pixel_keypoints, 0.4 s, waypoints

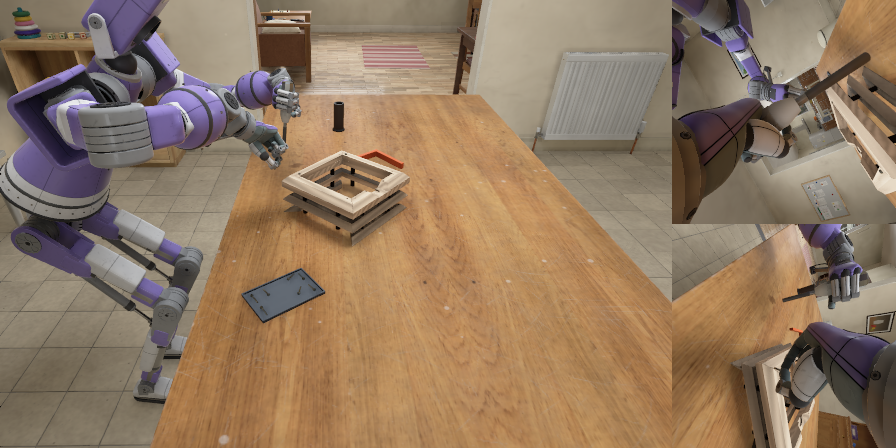R -139 -144 1102, 54 76 36, 15 -51 85, 0, tips 17 39 106, 19 52 108, 7 43 69, -10 41 62. L -91 -320 1211, 77 40 -50, 63 -31 71, 0, tips 35 -65 102, 20 -37 69, 5 -36 68, -10 -32 64. Base. Camera 638, 1 -83 -56

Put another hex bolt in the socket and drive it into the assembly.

R410362558446405565446401564t500501500i500498498m500500500r500500500 L437319505467337503462338503t498496498i501493488m501490489r499489487
